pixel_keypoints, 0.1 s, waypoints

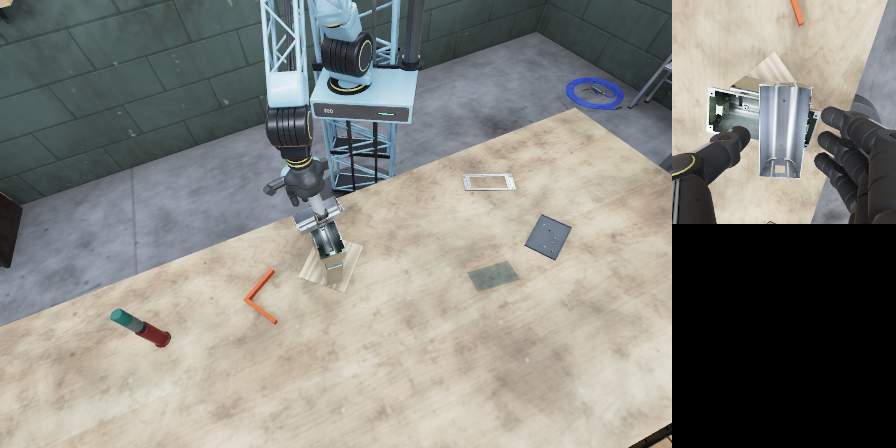R -65 -44 895, 10 56 82, -47 -70 54, 77, tips 0 -51 176, 30 49 178, 0 50 178, -30 50 178. Base. Camera 970, -10 -56 -82

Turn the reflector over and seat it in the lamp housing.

R468435509482496510469463505t500504500i500498500m500497500r500497500 B500500500
